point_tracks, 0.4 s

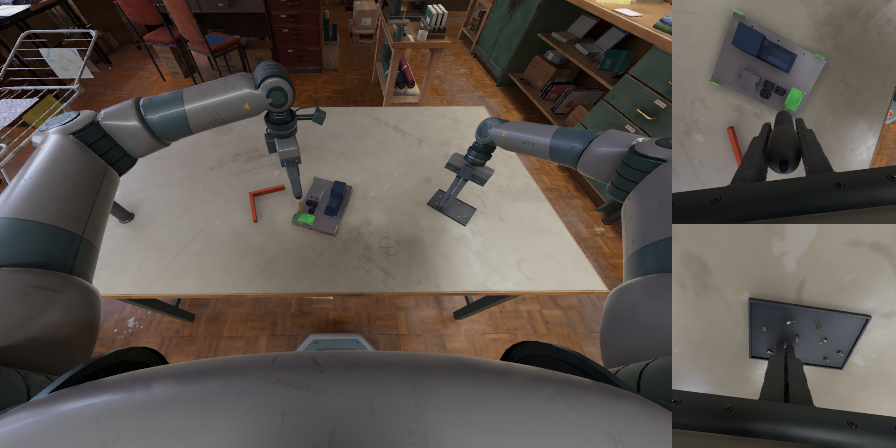R 388 -71 799, -23 73 64, 75 55 -37, 2. L -119 -121 647, 0 55 84, 27 81 -52, 34. Base. Head -1 56. Camera 648, 0 -55 -84
0: (463.8, 173.8, 0.722)
1: (440.8, 201.6, 0.803)
2: (446.6, 204.9, 0.795)
10: (286.2, 146.6, 0.546)
11: (295.4, 188.0, 0.632)
12: (292.1, 174.7, 0.661)
base: (0.000, 0.000, 0.000)
head: (-0.009, 0.986)

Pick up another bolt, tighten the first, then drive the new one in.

0: (463.6, 174.4, 0.722)
1: (440.2, 201.8, 0.804)
2: (446.8, 205.5, 0.795)
10: (294.6, 148.0, 0.507)
11: (302.8, 190.6, 0.596)
12: (299.6, 178.9, 0.620)
head: (-0.011, 0.986)
